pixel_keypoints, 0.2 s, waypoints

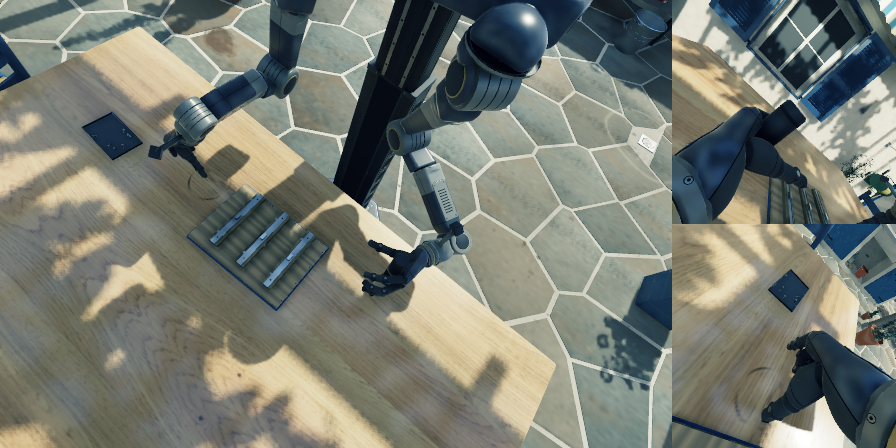R -398 -163 926, -2 52 85, -80 -52 30, 72, tips 15 -12 123, 15 106 124, 6 43 74, -10 40 66, -21 39 60. L 82 91 796, -98 -21 -4, 16 -83 53, 74, tips 19 2 126, 21 -81 128, 4 -93 125, -12 -100 123, -28 -103 103. Base. Camera 907, 17 -42 -89

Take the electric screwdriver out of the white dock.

R335358500363420501342398499t500500500i500500500m500500500r500500500l500500500 L584572500534551476534563525t512437481i499541442m501554447r502563456l506561483 B500500500
